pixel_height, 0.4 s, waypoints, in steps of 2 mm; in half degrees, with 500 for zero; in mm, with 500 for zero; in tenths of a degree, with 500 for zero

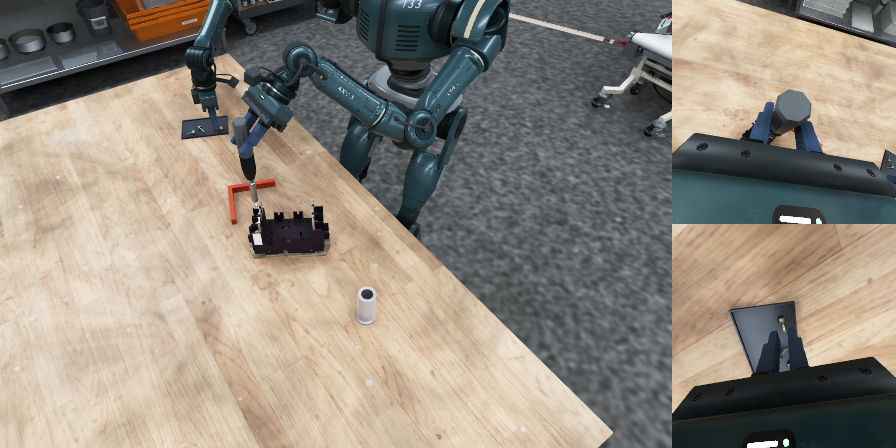R -387 850 1199, 0 100 1, 28 1 -96, 13. L -199 594 755, -60 69 -40, -55 0 84, 29. Base. Camera 1654, 0 75 67, 100 0 0

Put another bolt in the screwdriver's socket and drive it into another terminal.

R214123395499500500498 L243149522500500500471 B500500500
